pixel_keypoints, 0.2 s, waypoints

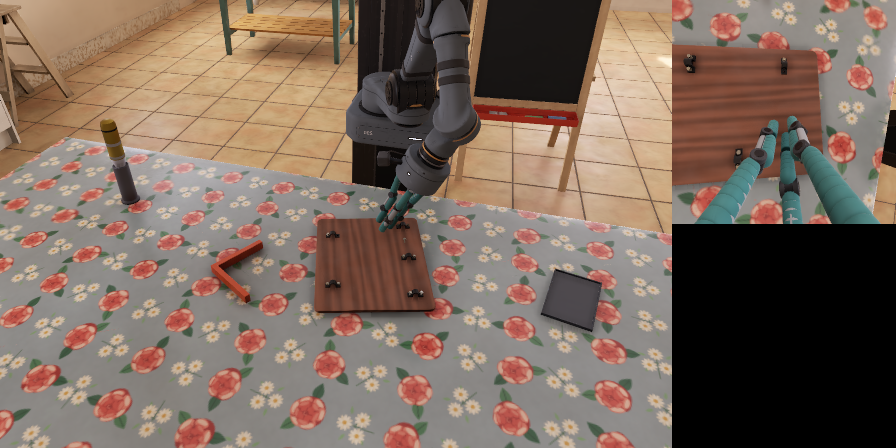R 114 -3 1182, -40 66 63, -60 -71 36, 18. Base. Camera 766, -1 -80 -60

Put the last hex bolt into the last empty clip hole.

R577440496567510492557495499 B500500500
